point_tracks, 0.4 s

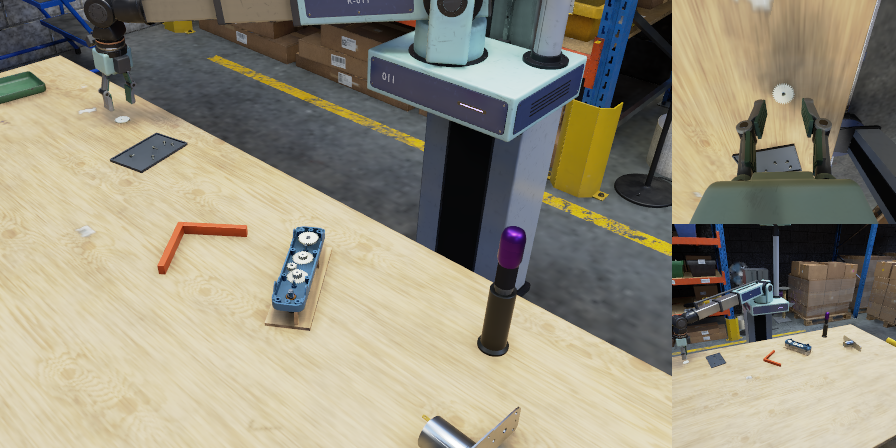R -518 -295 1607, -7 78 63, 69 -42 59, 46. Base. Camera 753, 0 -81 -58
0: (111.3, 52.7, 1.532)
1: (106.3, 103.9, 1.588)
2: (130.4, 95.3, 1.627)
base: (0.000, 0.000, 0.000)

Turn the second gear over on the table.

0: (110.9, 55.2, 1.541)
1: (105.9, 106.0, 1.597)
2: (129.9, 97.5, 1.636)
